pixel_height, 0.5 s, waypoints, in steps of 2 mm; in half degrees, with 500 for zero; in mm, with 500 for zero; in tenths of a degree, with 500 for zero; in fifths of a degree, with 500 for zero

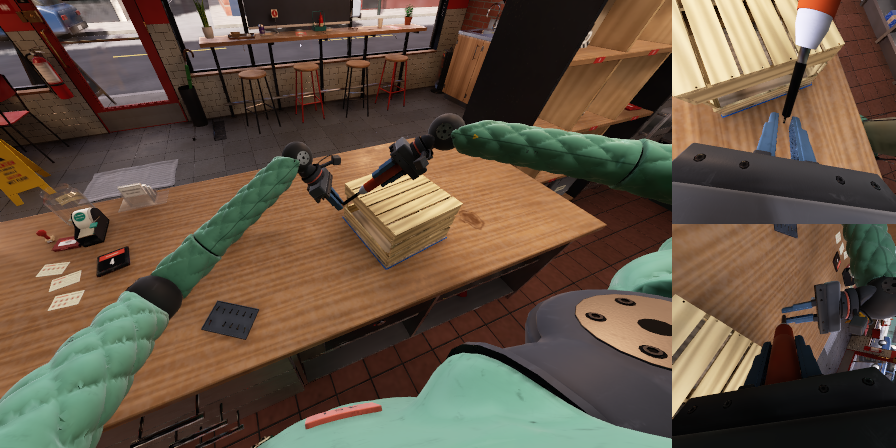R 132 430 597, -70 71 5, -71 -71 5, 31. L 9 539 605, 58 81 -5, -8 -1 -100, 17. Base. Head -21 46. Camera 1523, 0 73 69, 100 0 0

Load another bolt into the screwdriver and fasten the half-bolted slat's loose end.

R384173551500500500490 L334206487500500500500 B500500500
